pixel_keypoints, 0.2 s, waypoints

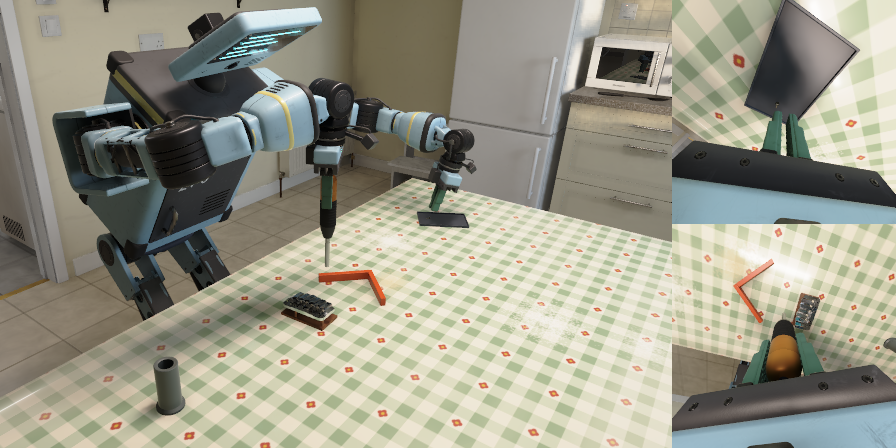R -16 -52 1127, -2 91 41, -10 41 -91, 34. L 295 -54 1631, -26 87 41, 20 47 -86, 8. Base. Camera 1429, 3 -91 -41

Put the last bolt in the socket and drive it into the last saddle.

R492377500492458486491464514 L606417508593476503591469508 B500500500
